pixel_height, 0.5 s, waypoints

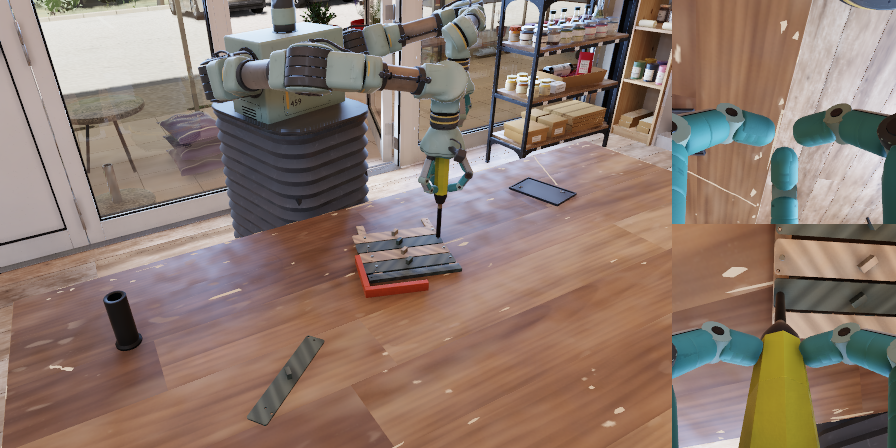R 208 516 1042, -1 100 -2, -95 -1 30, 25, tips 0 -23 132, 18 9 132, -15 10 131. L 302 481 1370, 0 100 -1, -93 0 35, 15, tips 0 15 132, 13 -8 133, -14 -8 133. Base. Camera 654, -2 49 87, 100 5 0

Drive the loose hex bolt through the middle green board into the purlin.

R439189137500501500485t500510495i491492493m508492493 L452124173
